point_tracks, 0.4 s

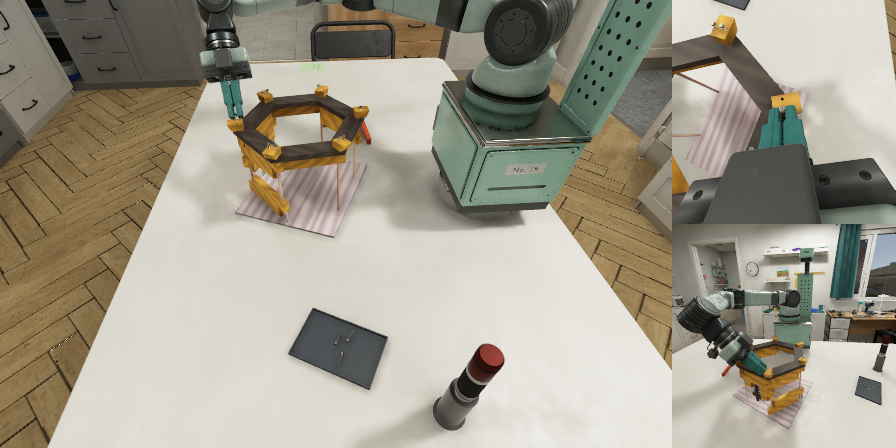R -216 -240 748, 16 98 11, -98 17 -10, 6. Camera 584, -1 -70 -72
0: (223.7, 53.6, 0.735)
1: (240.6, 110.5, 0.750)
2: (228.4, 112.2, 0.747)

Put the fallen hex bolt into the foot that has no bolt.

0: (223.7, 53.6, 0.735)
1: (244.1, 110.1, 0.750)
2: (224.9, 112.7, 0.746)
